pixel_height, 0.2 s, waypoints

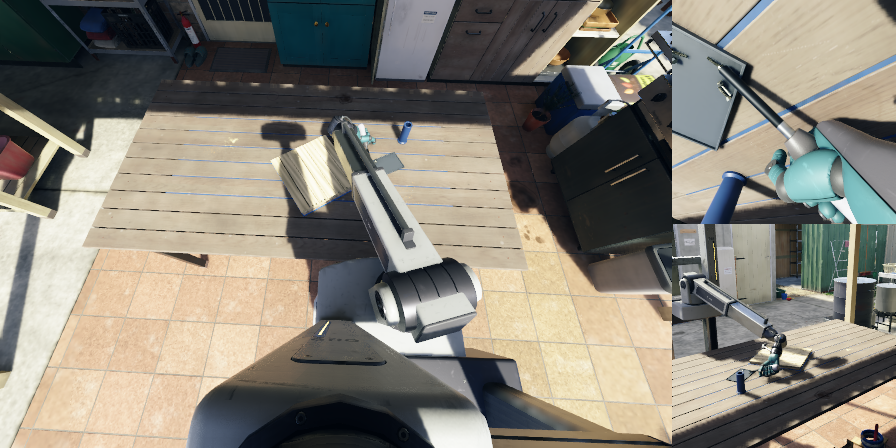R 192 837 770, 96 4 28, -9 98 18, 0, tips 35 65 102, 18 32 74, 5 29 74, -8 26 68, -19 27 69. Base. Camera 884, 0 93 36, 100 0 0

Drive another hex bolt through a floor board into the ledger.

R376137048501500500500t499503498i501500500m500500500r500501488l501500480 B500500500
